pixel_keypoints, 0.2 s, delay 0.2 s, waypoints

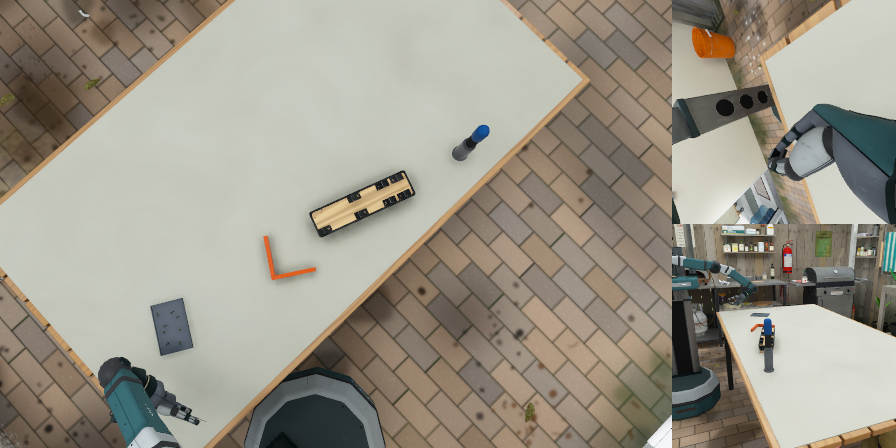R -372 513 1215, 90 41 -10, -10 43 90, 6, tips 16 31 124, 16 59 125, 6 45 63. Base. Camera 1386, 1 -11 -99

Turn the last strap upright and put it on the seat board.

R315772492359789506360791498t501511497i501490497m500500500 B499500500
